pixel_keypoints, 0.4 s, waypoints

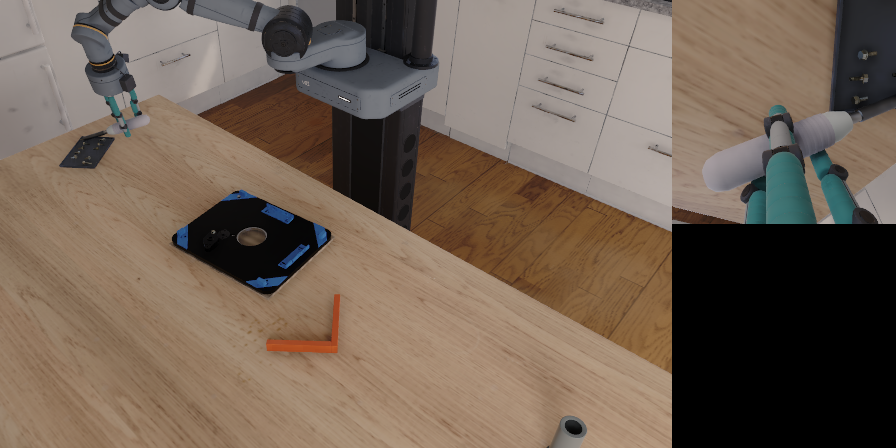R -576 -276 1653, 3 63 78, -84 45 -32, 45. Base. Camera 1651, 0 -77 -64

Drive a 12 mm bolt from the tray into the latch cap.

R281288484305337482287348485
